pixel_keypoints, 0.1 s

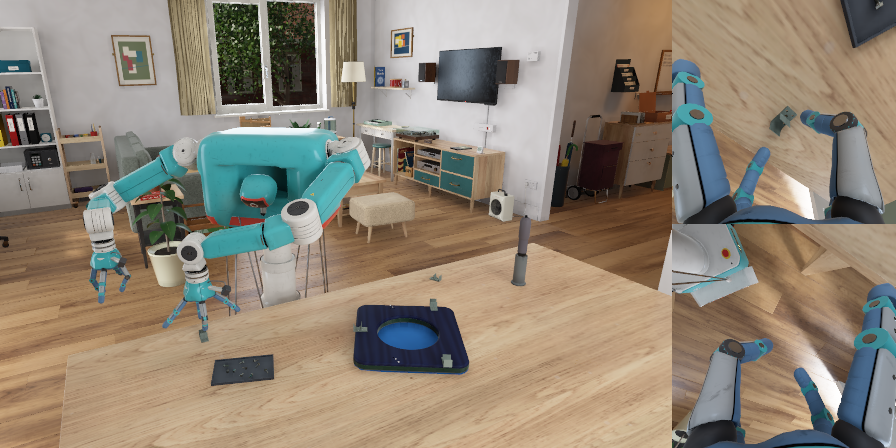R -662 192 1360, 2 95 32, -99 7 -15, 37, tips 0 -25 123, 96 0 109, 0 26 123, -94 0 111. L -364 265 1258, 2 95 32, 41 28 -87, 51, tips 0 33 123, 96 0 108, 0 -32 123, -96 0 109. Base. Camera 703, -2 -95 -32

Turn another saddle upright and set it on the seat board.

R270539500289594500265596500t500500500i500500500m500500500r497500497 L361587506369657503364636508t500500500i500500500m500500500r500500500 B500500500
